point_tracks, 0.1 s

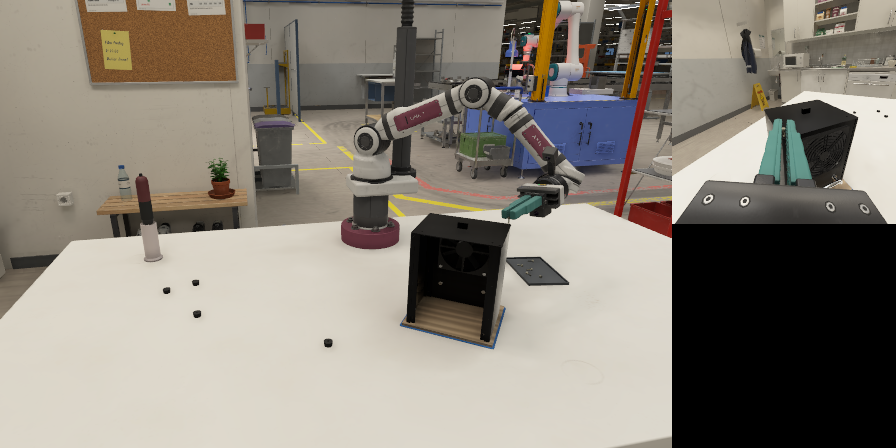R 336 -21 876, -74 32 -60, -66 -12 75, 6. Camera 497, -1 -94 -34
0: (539.8, 194.4, 0.948)
1: (516.8, 212.9, 0.867)
2: (504.1, 211.5, 0.886)

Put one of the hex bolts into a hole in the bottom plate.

0: (539.8, 195.0, 0.948)
1: (515.3, 213.4, 0.869)
2: (505.5, 212.3, 0.884)
